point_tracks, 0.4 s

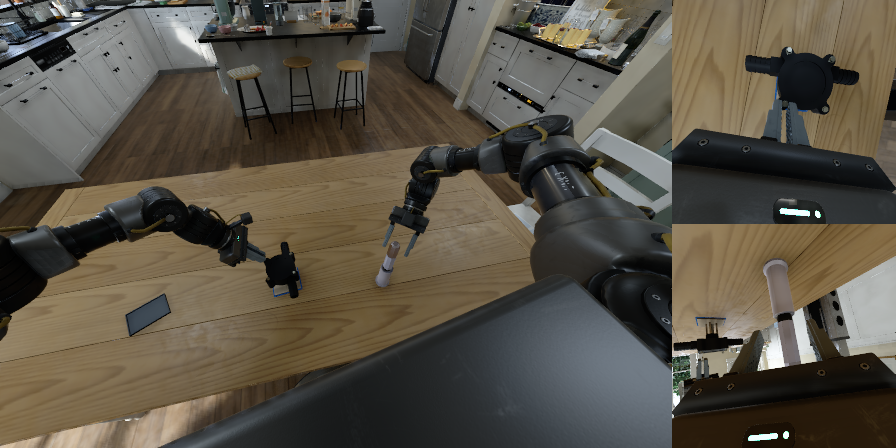R 187 75 701, -39 92 8, 86 39 -32, 60. L -230 99 682, 49 47 74, 20 76 -62, 8. Base. Camera 1494, 0 -62 -78
0: (410.9, 211.7, 0.691)
1: (383.0, 241.7, 0.714)
2: (407.3, 252.7, 0.688)
10: (226.2, 239.0, 0.593)
11: (259.4, 259.4, 0.673)
12: (259.5, 251.6, 0.690)
base: (0.000, 0.000, 0.000)

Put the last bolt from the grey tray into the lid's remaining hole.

0: (410.9, 211.7, 0.691)
1: (383.0, 241.7, 0.713)
2: (407.3, 252.7, 0.688)
10: (227.4, 240.4, 0.598)
11: (260.4, 259.1, 0.681)
12: (260.4, 253.4, 0.693)
